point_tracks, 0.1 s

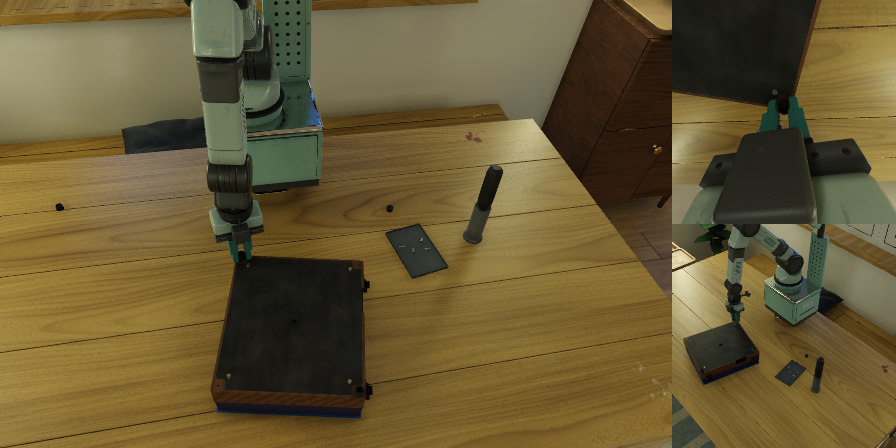R -199 60 1113, -5 68 73, -94 22 -27, 16. Camera 973, 5 -68 -73
0: (234.7, 211.9, 1.025)
1: (248.4, 249.6, 1.118)
2: (231.4, 253.8, 1.108)

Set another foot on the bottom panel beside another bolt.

0: (234.4, 213.9, 1.028)
1: (244.4, 252.3, 1.118)
2: (235.1, 254.5, 1.113)
